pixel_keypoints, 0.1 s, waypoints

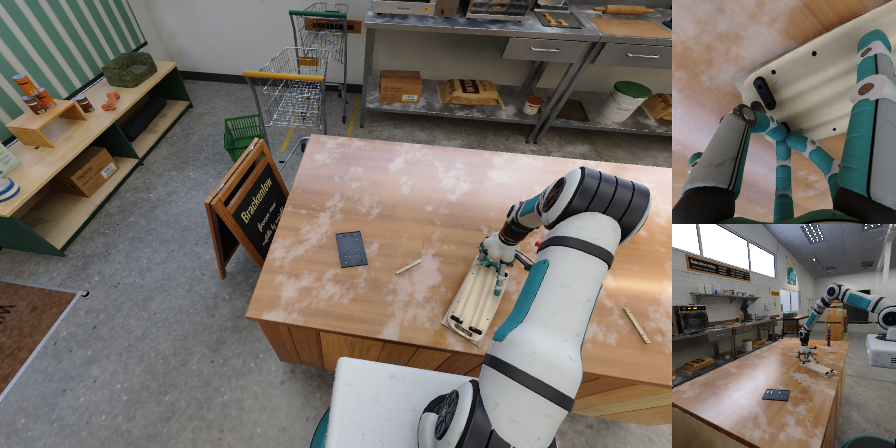R 521 137 1005, 1 62 78, -91 -31 25, 3, tips 0 -9 132, 106 -34 135, 6 8 133, -6 7 133, -109 -36 133. Base. Camera 900, 0 -62 -78

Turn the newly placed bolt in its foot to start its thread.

R665528501652561500649556501t500500499i500500500m499499500r502498499l500500500 B500501500
